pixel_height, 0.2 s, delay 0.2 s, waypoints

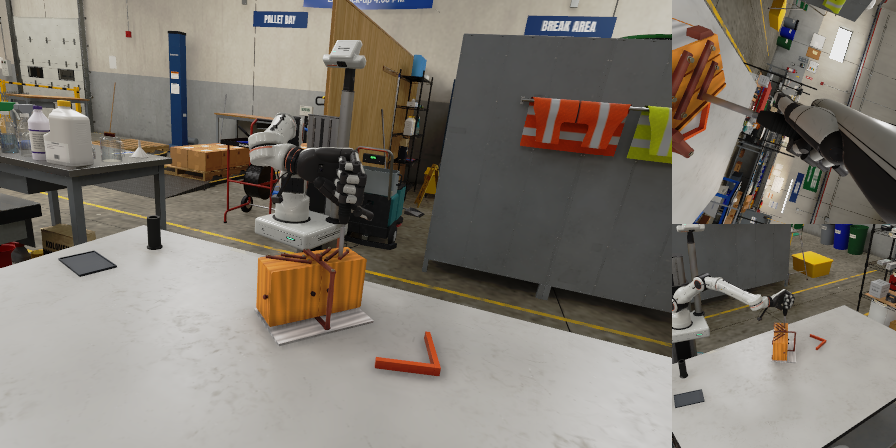R 72 204 797, 44 30 -85, 90 -9 43, 0, tips 92 136 113, 31 50 89, 8 54 78, -17 56 79, -41 61 67. Base. Camera 503, 3 30 95, 100 -10 0

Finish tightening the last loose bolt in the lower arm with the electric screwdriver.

R359209294498500500500t500500501i501501498m500503501r500502497l500500500 B499500500
